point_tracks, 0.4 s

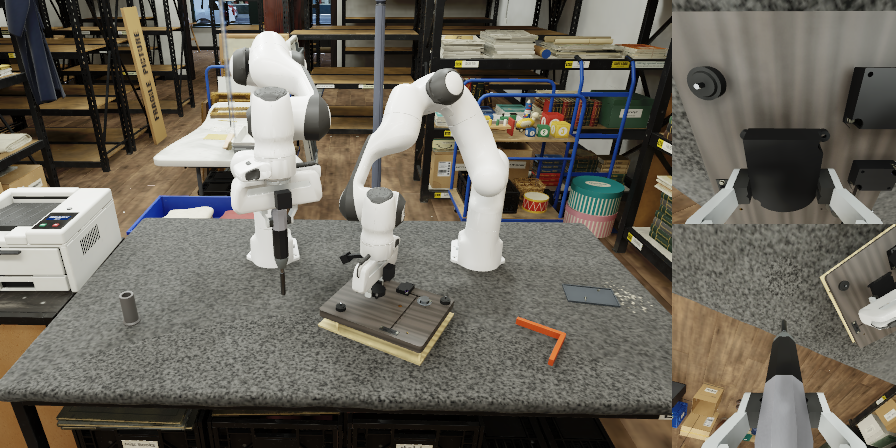R -128 -10 1119, 2 91 41, 92 -17 36, 32. L 107 177 1388, -2 90 44, 52 -36 77, 49. Camera 879, 0 -90 -44
0: (274.8, 167.6, 1.070)
1: (267.0, 220.7, 1.109)
2: (289.3, 216.8, 1.128)
10: (375.5, 248.6, 1.336)
11: (378.8, 280.7, 1.414)
12: (367.4, 292.0, 1.361)

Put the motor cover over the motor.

0: (274.8, 166.9, 1.070)
1: (269.2, 219.7, 1.111)
2: (287.2, 216.5, 1.126)
10: (404.9, 241.2, 1.335)
11: (406.1, 274.4, 1.411)
12: (397.3, 284.0, 1.366)
